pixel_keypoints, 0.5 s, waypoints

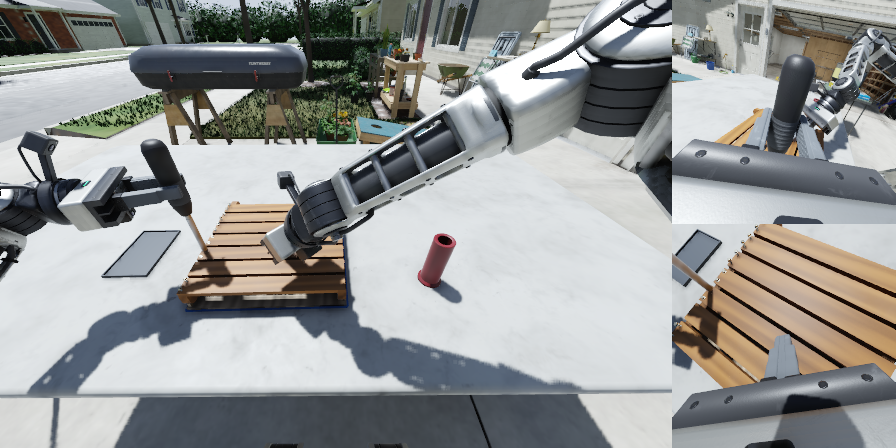R -109 46 468, -46 32 83, 69 -47 56, 0. L -272 -64 385, 94 -21 28, 35 60 -72, 34. Base. Head 0 40. Camera 404, 0 -77 -64

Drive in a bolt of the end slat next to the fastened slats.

R465512521442543513452533520 L249454494335446503340428486 B500500500 E501500
